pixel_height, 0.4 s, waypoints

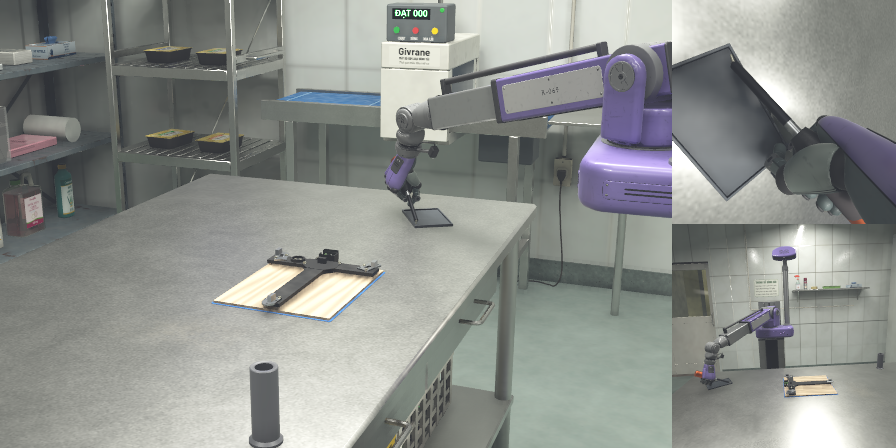R 197 620 2324, 46 75 47, -79 59 -17, 0, tips 36 65 102, 19 32 73, 6 29 74, -8 25 70, -20 27 71. Base. Camera 652, 0 28 96, 100 1 0

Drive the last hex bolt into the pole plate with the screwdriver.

R414195039500500500500t498503498i501499496m499500498r499503482l502500476 B500500500
